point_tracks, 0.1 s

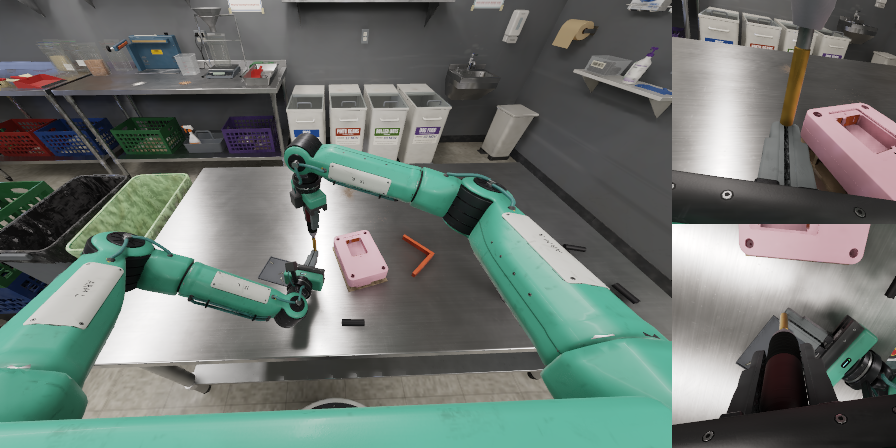R -70 -8 656, 0 70 71, 53 60 -60, 30. L -70 99 750, 22 -58 78, 98 16 -16, 2. Base. Camera 708, 0 -70 -72
0: (306.8, 185.7, 0.571)
1: (306.7, 215.0, 0.671)
2: (314.8, 225.4, 0.641)
10: (301.2, 282.1, 0.656)
11: (316.7, 254.0, 0.748)
12: (310.3, 252.8, 0.752)
base: (0.000, 0.000, 0.000)

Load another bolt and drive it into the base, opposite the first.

0: (307.1, 186.1, 0.571)
1: (308.2, 217.3, 0.665)
2: (312.9, 223.5, 0.647)
10: (301.2, 282.3, 0.656)
11: (316.6, 254.0, 0.748)
12: (310.5, 252.9, 0.751)
